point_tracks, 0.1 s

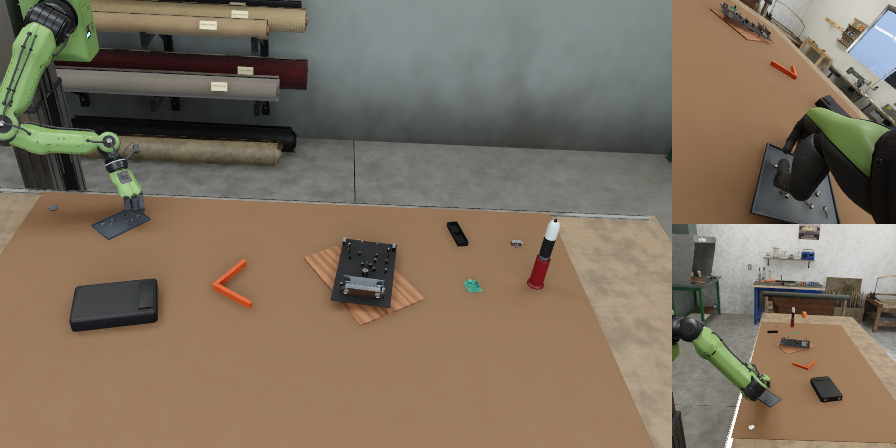R -619 -38 1944, -1 83 55, 60 45 -67, 3, tips 18 34 106, 18 60 108, 6 44 74, -10 40 66. Base. Camera 1953, 4 -80 -60
0: (129.5, 177.0, 1.878)
1: (134.7, 209.1, 1.952)
2: (137.6, 212.3, 1.937)
3: (0.018, 0.034, 0.106)
4: (0.018, 0.060, 0.108)
5: (0.006, 0.044, 0.074)
6: (-0.010, 0.040, 0.066)
base: (0.000, 0.000, 0.000)

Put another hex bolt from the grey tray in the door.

0: (130.4, 180.4, 1.885)
1: (135.5, 212.0, 1.960)
2: (138.3, 215.3, 1.945)
3: (0.018, 0.033, 0.106)
5: (0.006, 0.043, 0.073)
6: (-0.010, 0.041, 0.066)
base: (0.000, 0.000, -0.001)
